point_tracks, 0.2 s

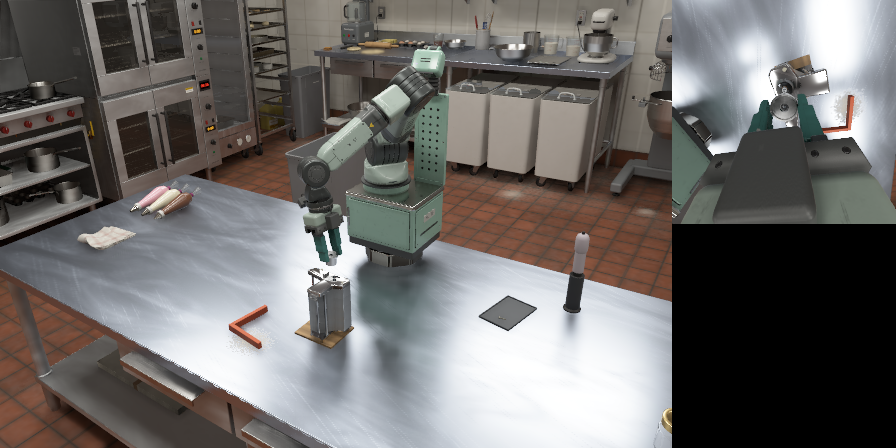R -14 78 1500, 19 93 31, -69 35 -64, 38. Camera 947, -4 -90 -43
0: (320.5, 209.6, 1.463)
1: (337.1, 248.5, 1.519)
2: (321.7, 257.0, 1.482)

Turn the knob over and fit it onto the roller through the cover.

0: (321.9, 214.2, 1.469)
1: (338.1, 254.0, 1.517)
2: (325.7, 261.0, 1.486)
